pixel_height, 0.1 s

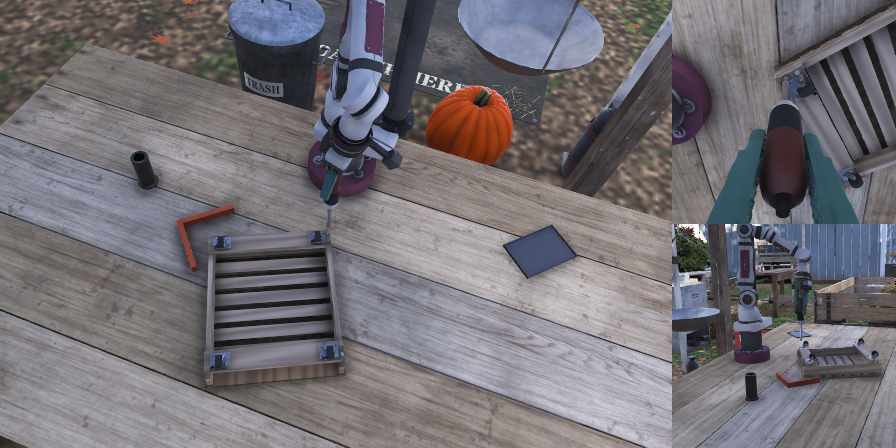R 42 757 594, -15 98 9, -47 0 -88, 30. Camera 986, 6 83 56, 100 -7 0

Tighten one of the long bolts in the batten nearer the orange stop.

R329187225500500500470
